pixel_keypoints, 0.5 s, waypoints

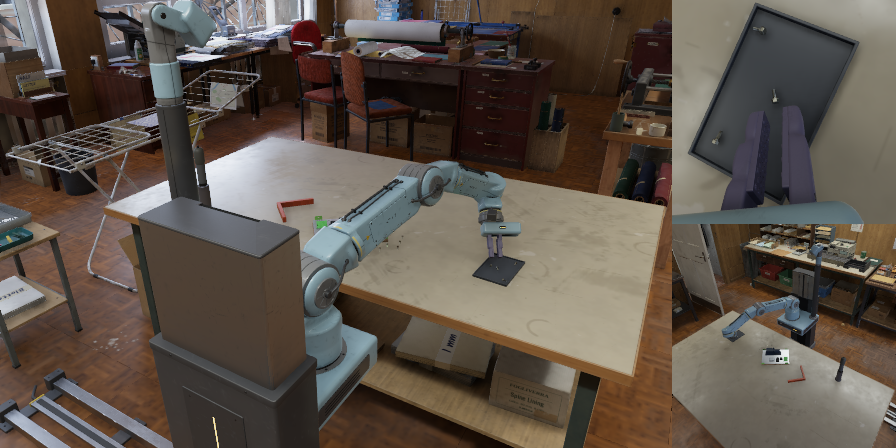R 439 82 1496, -1 96 -29, -100 0 3, 11. Base. Camera 1543, -2 -90 -44

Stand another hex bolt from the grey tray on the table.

R652496496663558496652558495
